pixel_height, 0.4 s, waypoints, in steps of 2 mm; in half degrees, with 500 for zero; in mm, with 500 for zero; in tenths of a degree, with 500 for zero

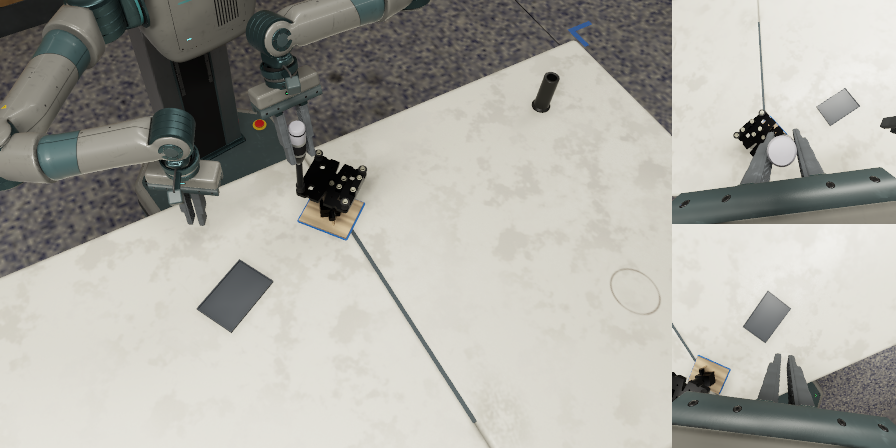R -261 1163 737, 0 100 0, -99 0 10, 12. L -57 1105 853, 18 94 -30, -86 0 -52, 33. Base. Camera 2128, 1 85 53, 100 -1 0

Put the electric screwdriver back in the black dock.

R196216482 L299154509501500500485 B500500500
